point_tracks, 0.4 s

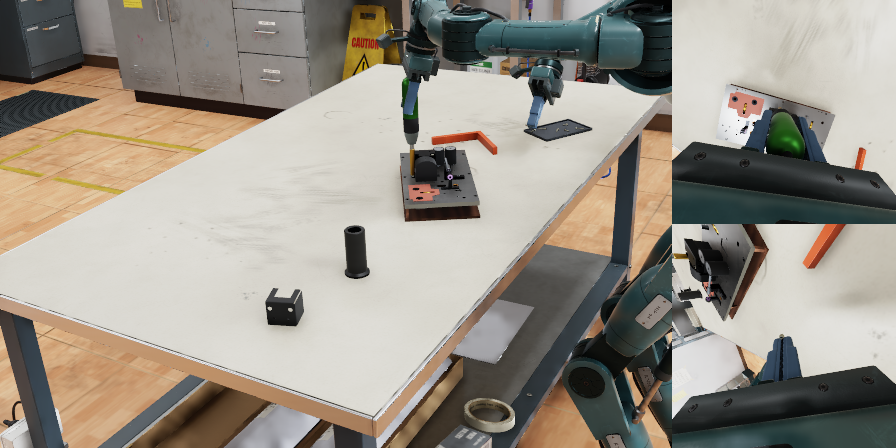R 469 -242 2067, -31 93 -19, 37 30 88, 2. L 155 -257 1876, -18 89 41, -3 -42 91, 34. Base. Camera 776, -7 -90 -42
0: (544.9, 76.2, 2.089)
1: (531.0, 119.7, 2.057)
2: (532.5, 123.3, 2.076)
10: (418.8, 50.4, 1.826)
11: (405.2, 100.7, 1.900)
12: (407.7, 108.2, 1.851)
base: (0.000, 0.000, 0.000)

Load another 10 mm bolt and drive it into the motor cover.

0: (540.9, 86.4, 2.063)
1: (526.4, 124.3, 2.008)
2: (522.8, 127.9, 2.027)
10: (419.0, 51.0, 1.826)
11: (406.2, 103.6, 1.885)
12: (407.2, 106.4, 1.866)
